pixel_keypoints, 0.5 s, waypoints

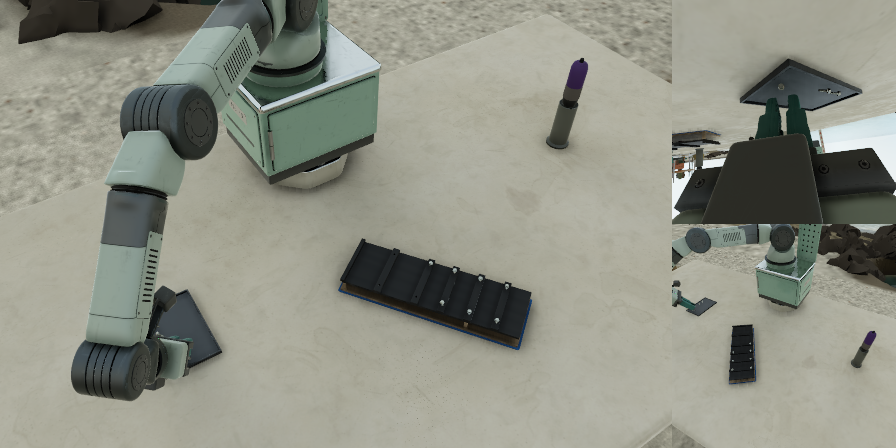R -246 193 1017, 13 7 99, -98 -14 14, 11. Camera 898, -1 -69 -72

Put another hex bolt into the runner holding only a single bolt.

R314704511354691510335686510
